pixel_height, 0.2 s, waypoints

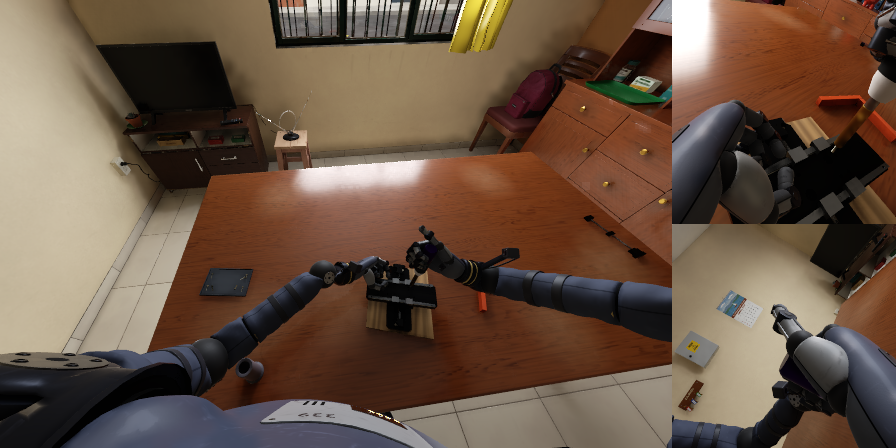R 176 451 264, -87 -24 -43, -43 -5 90, 0, tips 65 96 78, 22 42 84, 5 39 79, -11 37 75, -29 43 74. L 161 641 305, 74 58 -34, -41 0 -91, 3, tips 18 -34 106, 18 -60 108, 6 -43 74, -10 -40 66, -21 -38 60. Base. Head 9 50. Camera 697, 0 77 64, 100 0 0

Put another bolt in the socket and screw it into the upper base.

R410262243500500500500t500499501i500500493m500501494r500500495l500500498 L388282054499500500499t500499500i500501500m500500500r500500499l500500500 B500500500 E500500
